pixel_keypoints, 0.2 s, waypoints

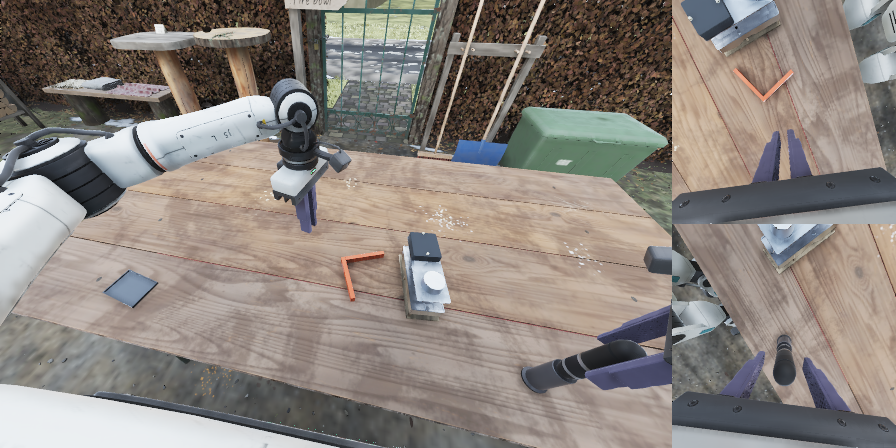R 424 211 356, -1 68 73, 75 -48 45, 70. L -63 -1 531, 0 68 74, -42 67 -61, 14. Base. Head 9 47. Camera 586, 0 -68 -73

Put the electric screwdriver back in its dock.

R847648511755720510769658508 L466435501468505500476491500 B500500500 E496499
